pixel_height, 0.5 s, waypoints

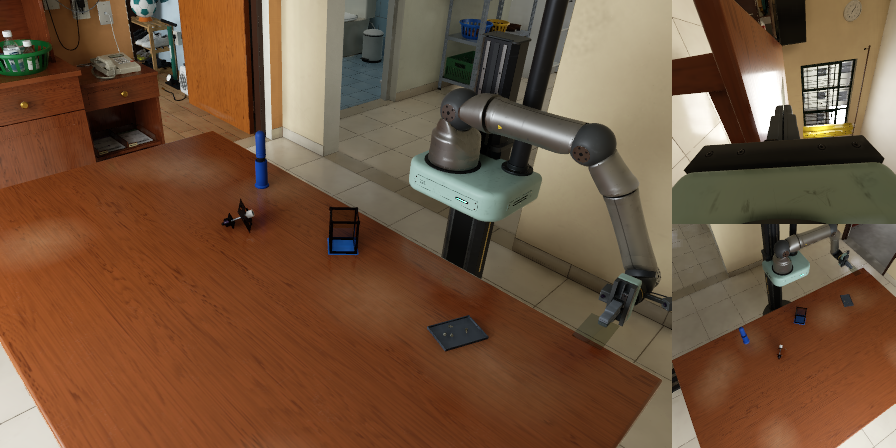R 632 795 910, -71 5 -70, -6 -100 -1, 0. Base. Camera 848, 2 53 85, 100 -4 0

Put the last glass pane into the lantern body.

R579304141510504437500 B500500500
